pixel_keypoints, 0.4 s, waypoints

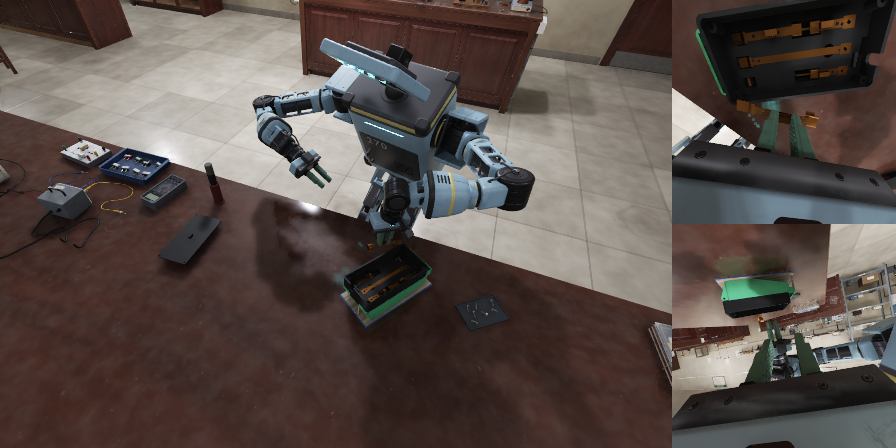R -40 -149 1211, 73 68 -10, 61 -57 56, 30. L 152 53 1096, -7 65 76, -97 14 -21, 17. Base. Camera 1009, 1 -70 -72

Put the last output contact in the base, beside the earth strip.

R464402500483441500492430500 L556500510550540506555536505
